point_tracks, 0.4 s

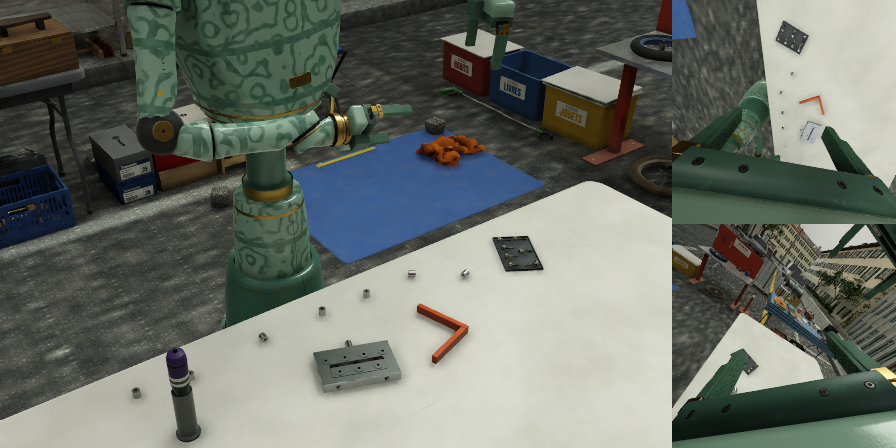R 125 -213 1641, 90 -13 42, 34 -40 -85, 110. L 305 -358 1583, -4 81 58, 29 57 -77, 110. Base. Camera 1132, -1 -84 -54
0: (343.3, 128.0, 1.591)
1: (381.6, 138.9, 1.696)
2: (406.0, 107.8, 1.585)
10: (491.6, -6.6, 1.513)
11: (496.4, 63.3, 1.533)
12: (468.7, 38.4, 1.633)
base: (0.000, 0.000, 0.000)

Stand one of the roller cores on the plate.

0: (328.8, 121.7, 1.592)
1: (347.6, 157.4, 1.705)
2: (372.7, 104.2, 1.676)
10: (491.6, -6.6, 1.513)
11: (496.3, 63.3, 1.534)
12: (468.7, 38.4, 1.633)
